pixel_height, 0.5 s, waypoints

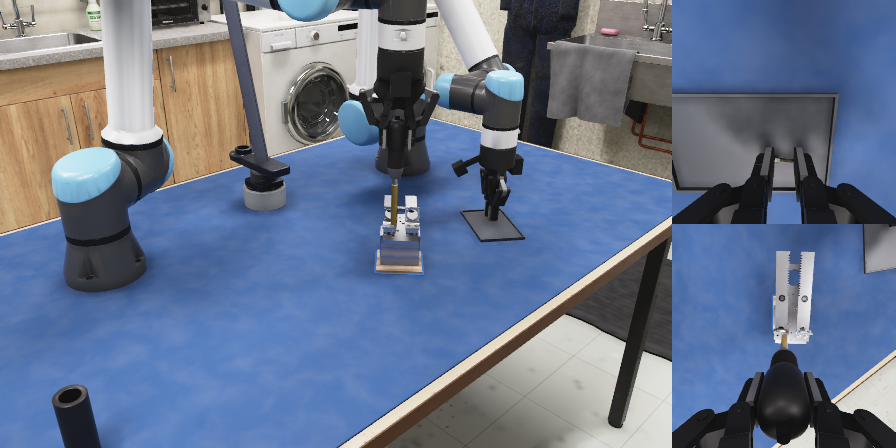R 101 318 1002, -1 100 5, 100 1 -6, 35. L 341 563 1234, 0 100 0, -11 0 99, 17. Camera 592, -1 44 90, 100 1 0

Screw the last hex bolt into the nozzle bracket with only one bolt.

R396134275500500500465 L491207029500500500496
